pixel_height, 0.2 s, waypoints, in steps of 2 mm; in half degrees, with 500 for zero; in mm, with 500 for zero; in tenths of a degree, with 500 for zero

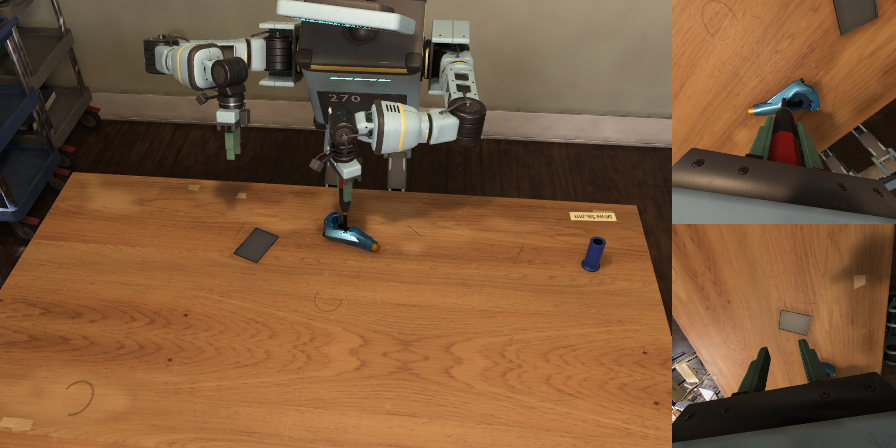R -301 1124 1459, -4 94 -34, 14 34 93, 40. L -15 1217 1394, 0 100 -1, -40 1 92, 28. Base. Camera 2157, -2 69 72, 100 3 0

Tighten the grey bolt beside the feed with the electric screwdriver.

R233151516 L344193468501500499473
